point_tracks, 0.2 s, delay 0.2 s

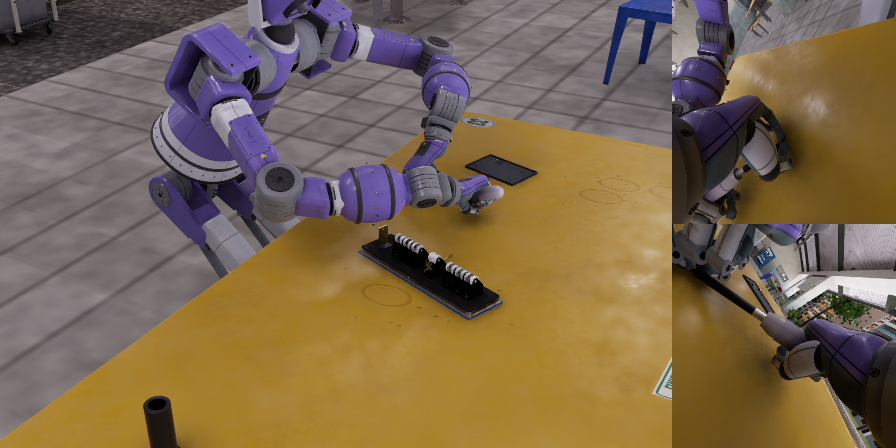R 329 -19 1890, 57 67 47, 50 -74 46, 0, tips 35 64 102, 20 40 65, 6 39 65, -10 38 58. L 204 -53 1984, 21 95 24, 79 -31 52, 0, tips 18 -36 106, 19 -58 107, 7 -45 63, -10 -43 57. Base. Camera 905, -3 -88 -48
0: (457.5, 175.9, 1.834)
1: (483.5, 217.5, 1.885)
2: (487.3, 210.8, 1.895)
3: (0.035, 0.064, 0.102)
4: (0.020, 0.040, 0.065)
5: (0.006, 0.039, 0.065)
6: (-0.010, 0.038, 0.058)
10: (414.0, 149.3, 1.956)
11: (427.2, 198.7, 1.989)
12: (420.6, 201.3, 1.979)
13: (0.018, -0.036, 0.106)
14: (0.019, -0.058, 0.107)
15: (0.007, -0.045, 0.063)
16: (-0.010, -0.043, 0.057)
base: (0.000, 0.000, 0.000)

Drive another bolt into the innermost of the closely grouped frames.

0: (465.3, 174.8, 1.816)
1: (491.2, 217.0, 1.867)
2: (495.0, 210.2, 1.876)
3: (0.034, 0.065, 0.101)
4: (0.021, 0.046, 0.057)
5: (0.006, 0.047, 0.060)
6: (-0.010, 0.044, 0.054)
10: (413.9, 149.9, 1.956)
11: (427.3, 199.2, 1.990)
12: (420.4, 201.9, 1.979)
14: (0.019, -0.060, 0.108)
